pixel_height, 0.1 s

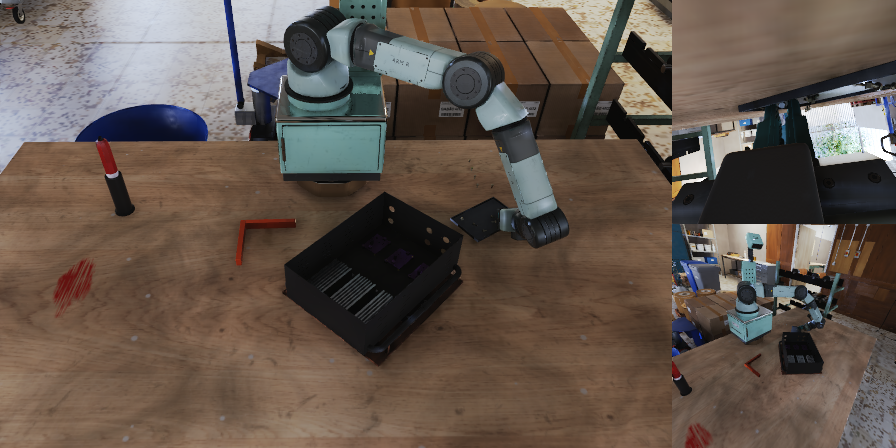R 412 875 991, -4 58 82, -100 0 -5, 9. Camera 897, 0 67 74, 100 0 0

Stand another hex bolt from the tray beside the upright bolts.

R505214021500500500497
